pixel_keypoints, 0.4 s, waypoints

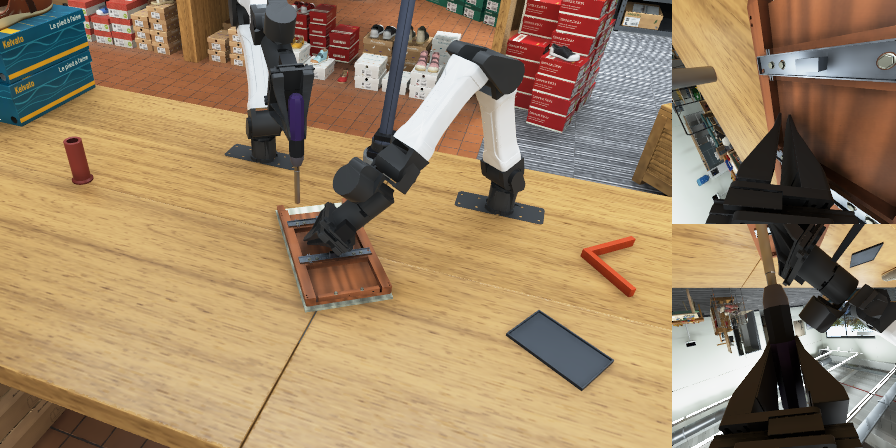R -75 -170 1061, 27 86 -44, 95 -16 27, 27. L -53 29 1135, -74 58 35, 67 66 33, 8. Camera 725, 3 -81 -59

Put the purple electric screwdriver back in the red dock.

R445293500450366501469362499 L518468500479528501467512499
